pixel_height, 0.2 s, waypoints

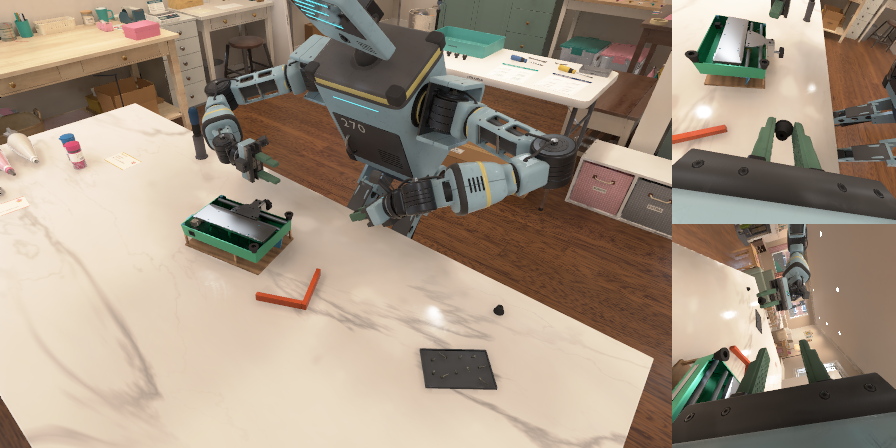R -165 622 1055, 75 0 -66, 0 -100 0, 42. L 63 677 937, -60 60 53, 66 0 75, 24. Base. Camera 827, 0 60 80, 100 -1 0

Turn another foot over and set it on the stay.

R273171205 L340204164512500514476
